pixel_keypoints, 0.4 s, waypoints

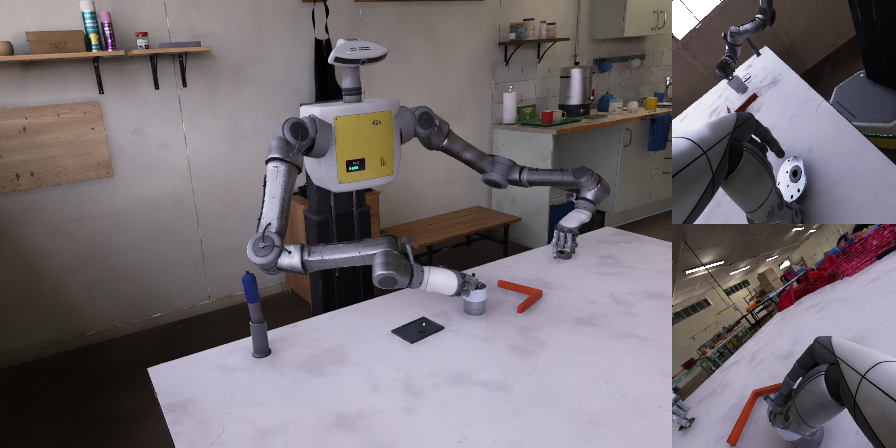R 350 146 1381, 70 12 71, 69 18 -71, 9, tips 16 33 134, 16 68 135, 7 47 80, -11 43 71. L 761 93 1731, 3 96 28, 85 -17 50, 43, tips 12 -10 134, 16 -91 135, 7 -47 81, -11 -43 71. Base. Camera 1427, -7 -95 -29

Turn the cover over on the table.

R605577500624577502635583498t500500500i500500500m500500500r500501500 L729491501730540500720545503t500500500i500500500m500500500r500500500 B500500500
